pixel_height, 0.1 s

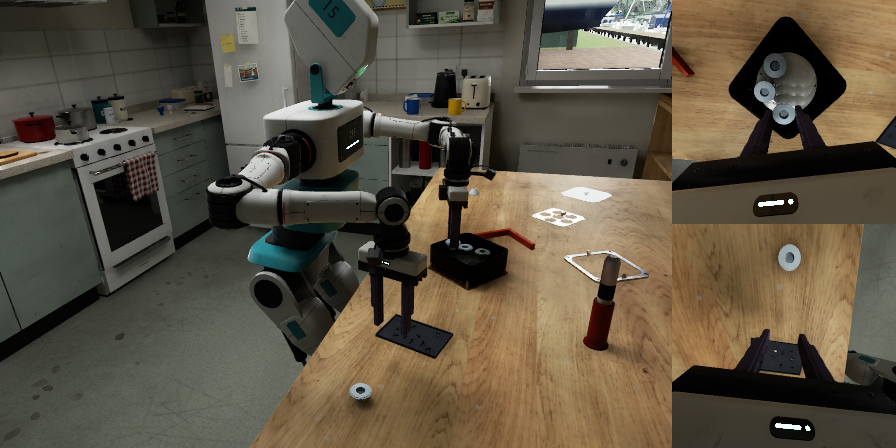R 89 562 795, 0 100 1, -81 0 58, 53. L 303 557 1173, 0 100 0, -12 0 -99, 41. Base. Camera 650, -2 39 92, 100 5 0

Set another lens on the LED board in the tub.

R380337083499512500503 L452244076500500500490 B500500500
